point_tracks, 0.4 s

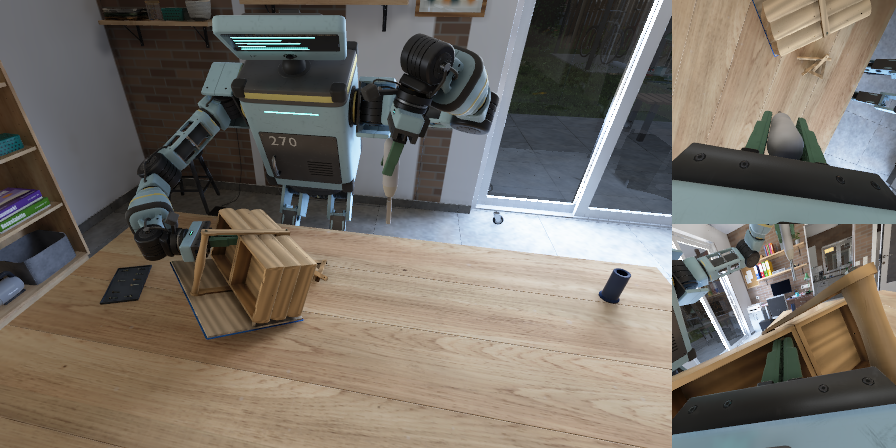R -252 38 916, 100 -4 1, 3 57 -82, 2. L 107 -122 749, -25 80 54, 4 -55 84, 34. Base. Camera 1468, 0 -84 -54
0: (187.3, 240.1, 0.914)
1: (235.9, 235.6, 0.925)
2: (234.2, 240.9, 0.907)
10: (407.9, 107.3, 0.684)
11: (385.8, 158.8, 0.771)
12: (387.8, 169.5, 0.726)
base: (0.000, 0.000, 0.000)

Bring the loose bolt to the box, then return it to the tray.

0: (184.8, 242.8, 0.914)
1: (233.2, 237.0, 0.924)
2: (231.2, 243.0, 0.904)
10: (408.2, 106.5, 0.684)
11: (386.1, 159.0, 0.767)
12: (387.7, 167.7, 0.731)
